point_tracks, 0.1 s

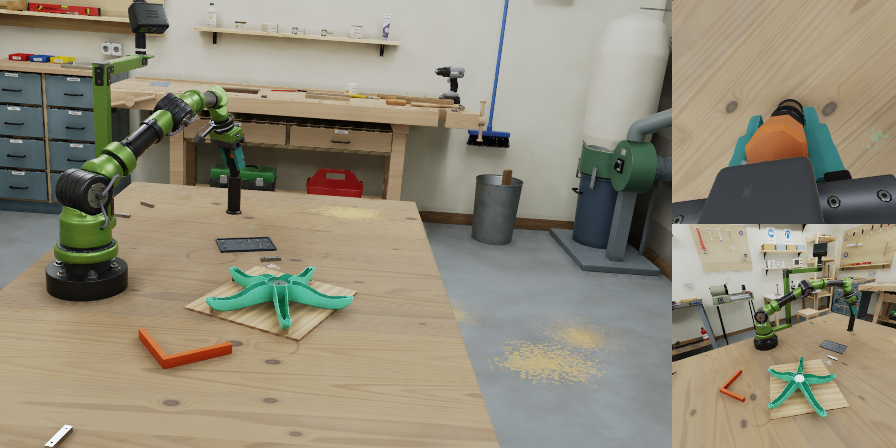R -304 -181 2079, 17 79 59, 81 23 -54, 36. Camera 626, 7 -95 -30
0: (223.2, 128.1, 2.008)
1: (227.1, 161.1, 2.094)
2: (240.7, 164.5, 2.064)

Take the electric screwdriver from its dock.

0: (223.2, 122.7, 2.003)
1: (228.2, 156.2, 2.087)
2: (239.9, 159.0, 2.061)
